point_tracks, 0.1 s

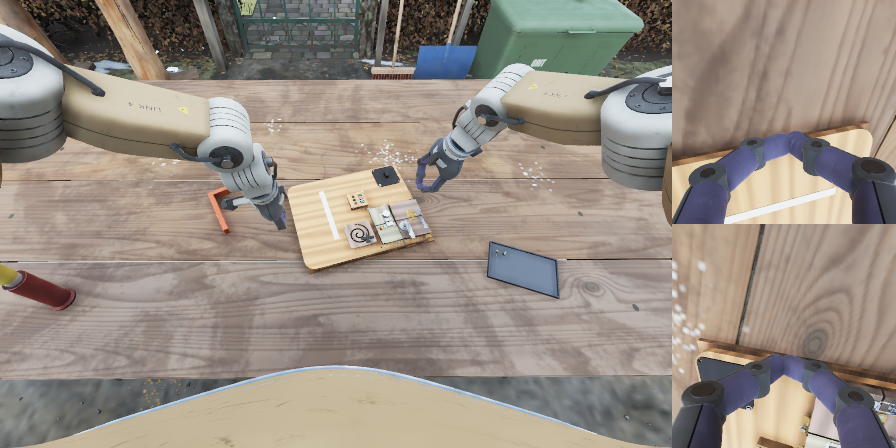R 216 -103 721, -21 35 91, 28 92 -29, 0, tips 0 -6 145, 0 4 146. L -126 -20 668, 7 29 96, -26 -92 29, 0, tips 0 8 143, 0 -1 141. Base. Head 0 57. Camera 598, 0 -54 -84
0: (446.5, 155.6, 0.612)
1: (418.3, 179.0, 0.724)
2: (421.2, 185.9, 0.718)
3: (0.000, -0.006, 0.145)
4: (0.000, 0.004, 0.146)
10: (266.4, 195.2, 0.553)
11: (280.7, 210.7, 0.670)
12: (282.4, 218.5, 0.665)
13: (0.000, 0.008, 0.143)
14: (0.000, -0.001, 0.141)
base: (0.000, 0.000, 0.000)
head: (-0.001, 0.994)

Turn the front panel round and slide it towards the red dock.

0: (442.7, 161.2, 0.626)
1: (415.7, 183.2, 0.739)
2: (418.4, 190.0, 0.733)
3: (0.000, 0.022, 0.127)
4: (0.000, -0.037, 0.113)
10: (269.7, 200.2, 0.567)
11: (283.1, 214.4, 0.685)
12: (284.8, 222.0, 0.679)
13: (0.000, -0.014, 0.130)
14: (0.000, 0.029, 0.120)
